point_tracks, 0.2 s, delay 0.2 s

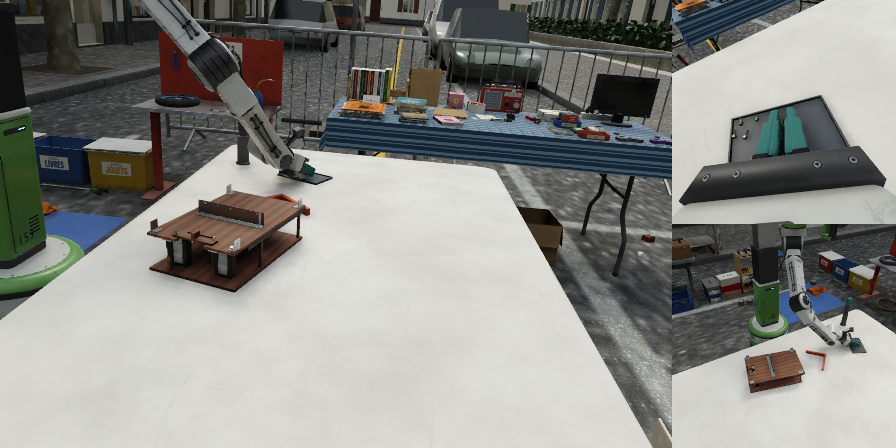R -86 -168 1752, 52 22 83, 78 27 -56, 10. Base. Camera 1266, 7 -93 -36
0: (285.1, 157.8, 1.653)
1: (304.1, 168.8, 1.760)
2: (311.3, 170.9, 1.743)
base: (0.000, 0.000, 0.000)

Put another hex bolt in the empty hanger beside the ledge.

0: (284.7, 157.2, 1.652)
1: (304.6, 168.5, 1.758)
2: (309.8, 170.0, 1.746)
